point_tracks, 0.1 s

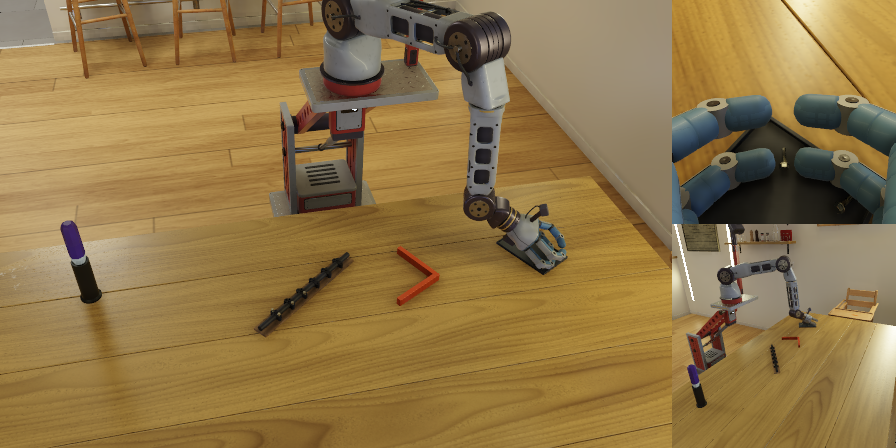R 549 75 1628, 83 52 20, -22 62 -75, 11, tips 18 -14 131, 18 14 130, -18 14 130, -18 -14 130. Base. Camera 1125, 1 -76 -64
0: (520.9, 228.0, 1.605)
1: (558.5, 249.4, 1.640)
2: (559.0, 257.9, 1.616)
3: (0.018, -0.014, 0.131)
4: (0.018, 0.014, 0.130)
5: (-0.018, 0.014, 0.130)
6: (-0.018, -0.014, 0.130)
base: (0.000, 0.000, 0.000)

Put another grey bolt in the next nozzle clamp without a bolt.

0: (521.1, 228.2, 1.605)
1: (558.4, 249.8, 1.641)
2: (558.8, 258.2, 1.617)
5: (-0.018, 0.015, 0.131)
